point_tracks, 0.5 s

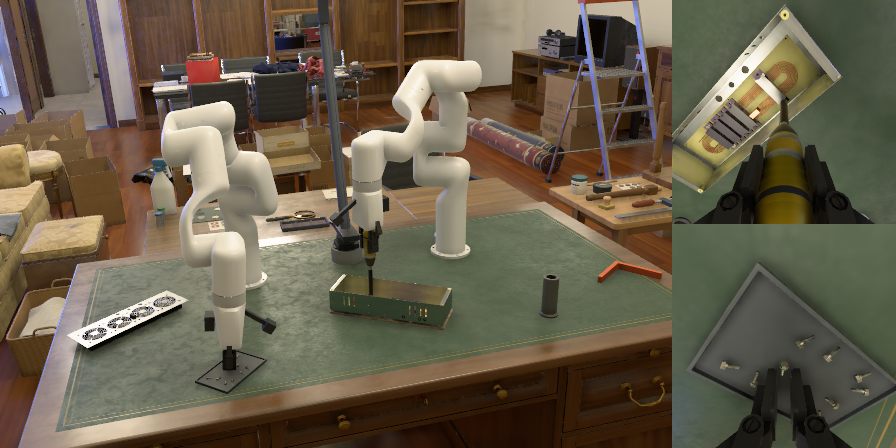R -250 315 1527, -5 94 34, 15 34 -93, 11. L 89 47 1747, 5 93 35, -42 -30 86, 33. Camera 856, -5 -93 -36
0: (228.1, 311.6, 1.486)
1: (228.4, 353.8, 1.541)
2: (228.4, 360.8, 1.512)
10: (366.7, 198.2, 1.705)
11: (363.7, 237.4, 1.770)
12: (372.7, 243.8, 1.725)

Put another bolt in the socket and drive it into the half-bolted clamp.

0: (228.7, 312.2, 1.487)
1: (228.8, 354.4, 1.542)
2: (228.8, 361.3, 1.514)
10: (367.3, 200.7, 1.707)
11: (367.0, 241.6, 1.759)
12: (370.5, 244.1, 1.742)
